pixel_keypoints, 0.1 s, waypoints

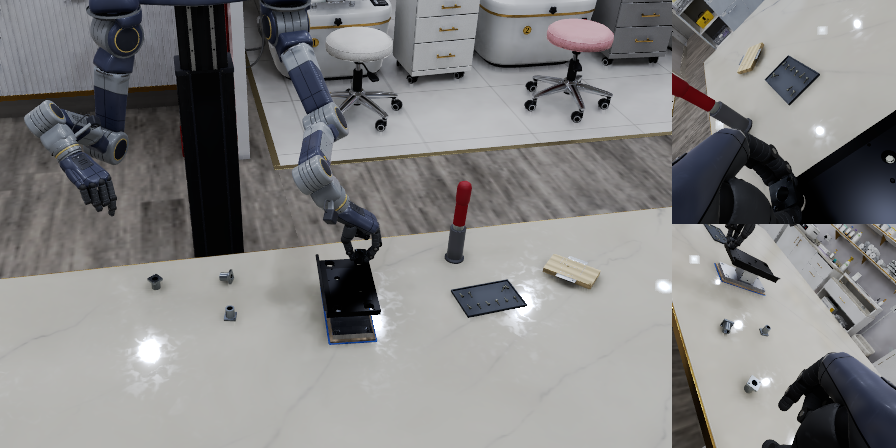R -532 -36 1768, 12 87 47, 78 21 -59, 18, tips 15 24 125, 15 70 125, 6 44 74, -10 40 66, -21 39 59. L 53 71 1739, -6 82 58, -99 3 -14, 13, tips 15 -34 123, 23 -63 125, 6 -61 124, -10 -43 56, -22 -42 51. Base. Camera 1149, 2 -82 -57

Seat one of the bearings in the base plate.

R256403500265472500275476500t500500500i501500500m500500500r500500499l500500500 L526481501518547501526546500t502487496i499507498m499505499r500500500l500500500 B500500500
